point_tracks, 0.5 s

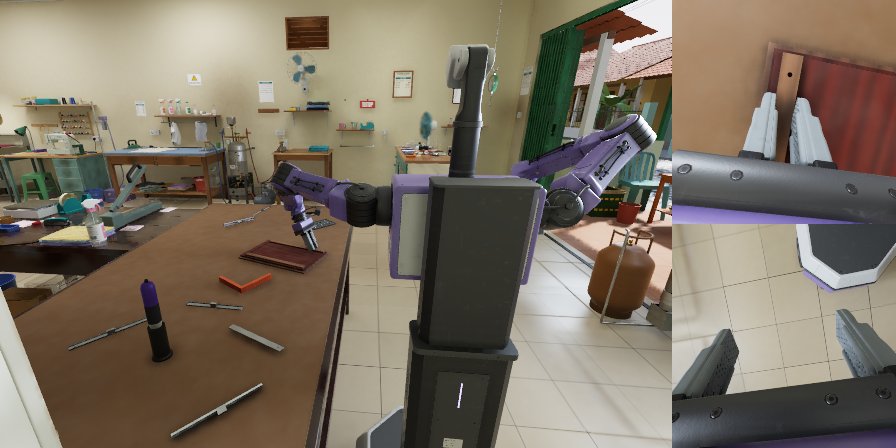R 676 24 1165, -4 99 -10, -99 -3 11, 94. L -101 98 1401, 39 91 11, -44 29 -85, 18. Base. Camera 581, 0 -95 -33
0: (523.5, 196.6, 1.177)
1: (541.0, 230.2, 1.159)
2: (507.4, 229.1, 1.171)
10: (300.5, 220.2, 1.387)
11: (309.4, 247.3, 1.385)
12: (313.8, 244.2, 1.417)
base: (0.000, 0.000, 0.000)

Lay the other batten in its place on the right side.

0: (523.2, 196.6, 1.178)
1: (540.8, 230.1, 1.159)
2: (507.1, 229.1, 1.172)
10: (300.0, 220.8, 1.386)
11: (310.2, 247.1, 1.391)
12: (312.5, 245.5, 1.408)
base: (0.000, 0.000, -0.001)
